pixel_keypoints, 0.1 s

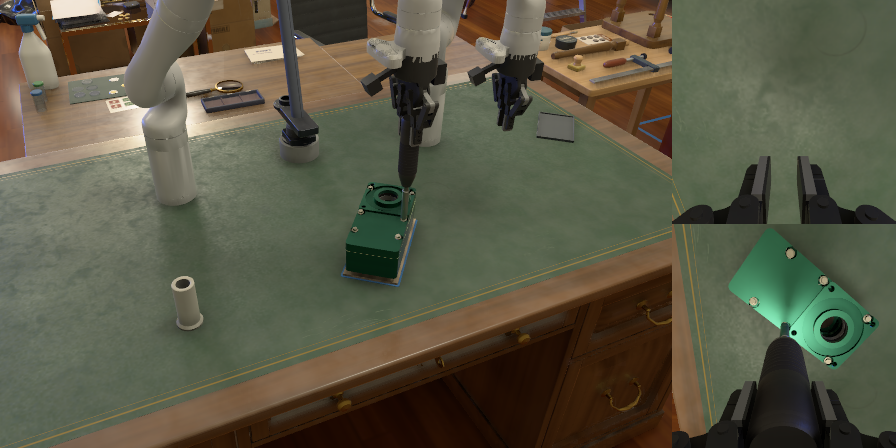R 133 -172 1127, 0 80 60, -40 -55 74, 35. L 354 -223 1306, 0 80 60, -25 -58 77, 17. Camera 829, 0 -80 -60

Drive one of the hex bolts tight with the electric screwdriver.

R578265505578367508566351501 L678257500
